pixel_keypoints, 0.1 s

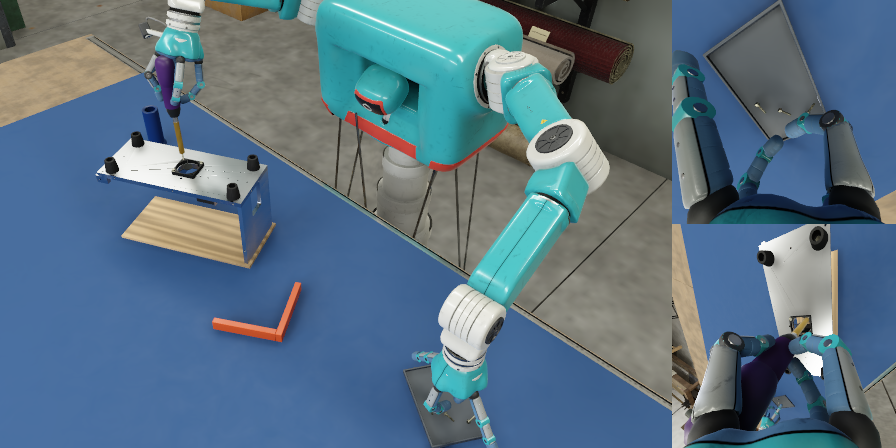R -303 -235 1170, -21 92 34, 93 8 35, 23, tips 0 -22 121, 16 0 118, 0 15 118, -20 0 120. L 182 283 983, 0 74 67, 86 -33 38, 8, tips 0 11 111, 96 0 109, 0 -11 111, -96 0 109. Base. Camera 910, 1 -75 -66

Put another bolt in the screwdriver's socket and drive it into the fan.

R346212498330307500346311495t500525484i478489486m498485492r531490478 L624699500622760501606774499t500500500i501500500m500500500r499500500 B500500500
